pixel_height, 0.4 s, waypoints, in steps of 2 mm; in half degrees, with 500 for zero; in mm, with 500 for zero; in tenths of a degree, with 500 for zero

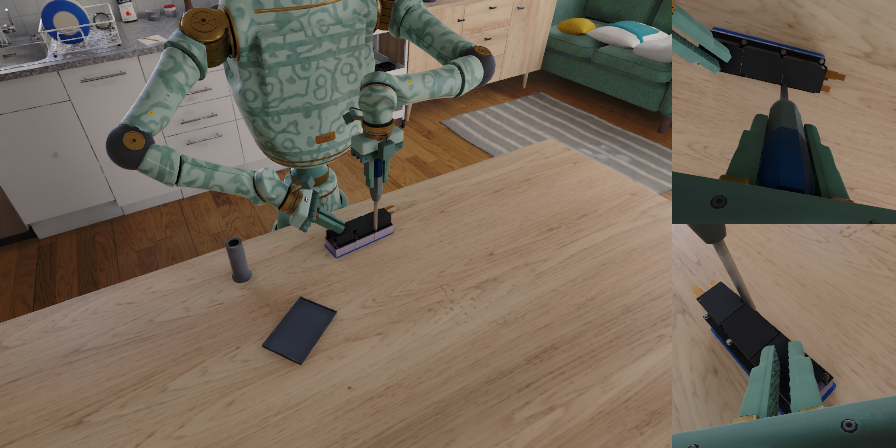R -28 685 841, 82 56 -6, -7 0 -100, 10. L 67 570 866, -1 100 1, 86 0 51, 29. Base. Camera 1517, -3 63 78, 100 5 0

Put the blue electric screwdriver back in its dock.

R334223420500500501500 L376173482500500500471 B500500500
